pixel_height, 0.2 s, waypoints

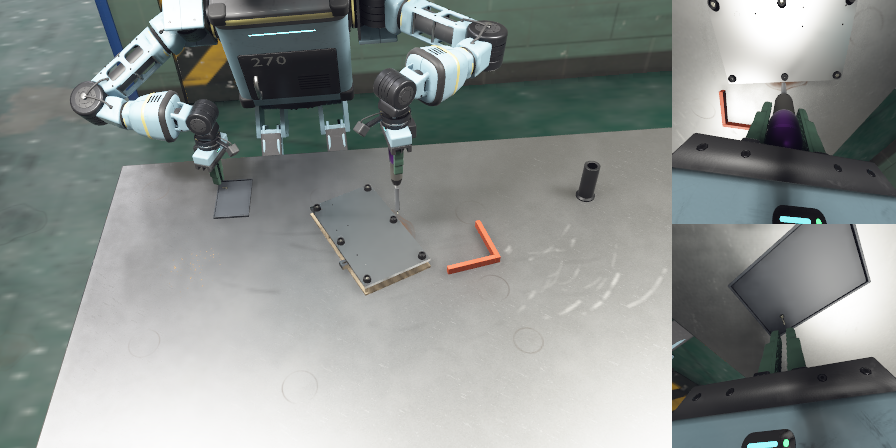R -422 1251 1445, 0 100 0, -35 0 -94, 9. L 60 1067 1249, 0 100 0, -19 0 98, 34. Base. Camera 1287, -5 71 70, 100 8 0

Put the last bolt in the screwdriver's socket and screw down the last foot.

R217177036500500500501 L396162219500500500466
